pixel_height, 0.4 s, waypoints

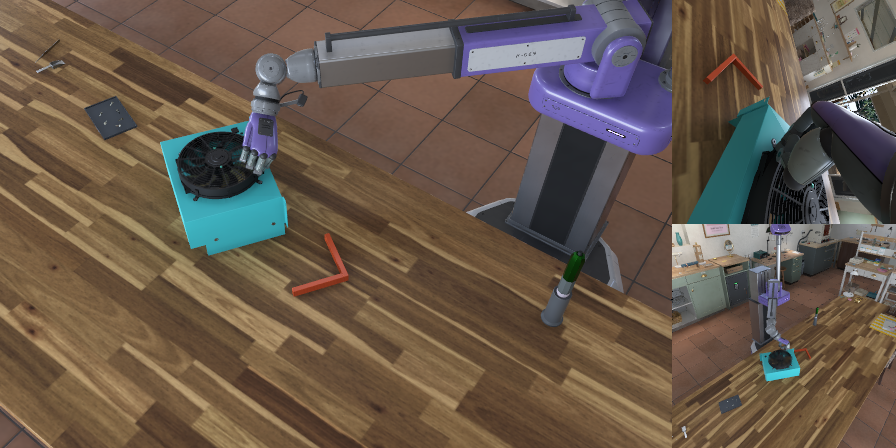R -176 1186 1131, -33 94 -10, 15 -6 -99, 0, tips 21 44 81, 18 49 119, 6 36 86, -9 31 78, -20 32 71. Base. Camera 1344, 0 77 63, 100 0 0

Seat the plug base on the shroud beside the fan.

R257170158500500501500t500500499i500500500m500500500r500500499 B500500500
